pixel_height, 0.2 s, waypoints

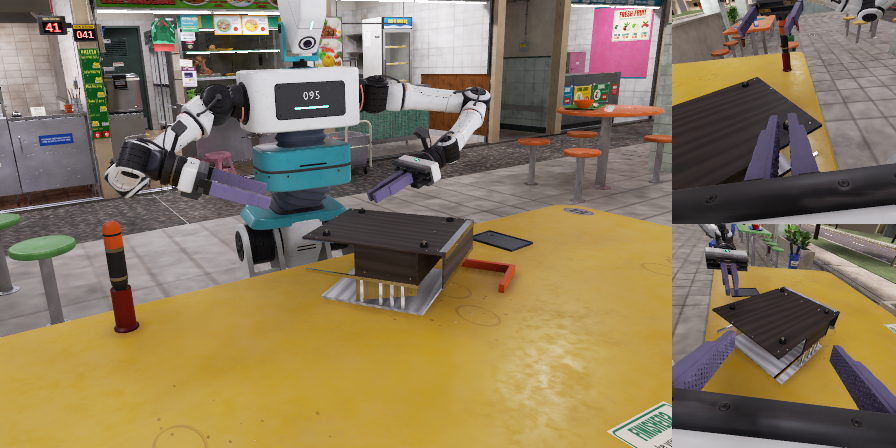R -164 261 1097, 92 35 18, 19 0 -98, 128. L 87 323 1307, -79 33 -52, -56 -3 83, 12. Base. Camera 500, -1 29 96, 100 4 0

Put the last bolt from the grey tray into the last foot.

R261194238500500500500 L389197165498505476500 B500500500
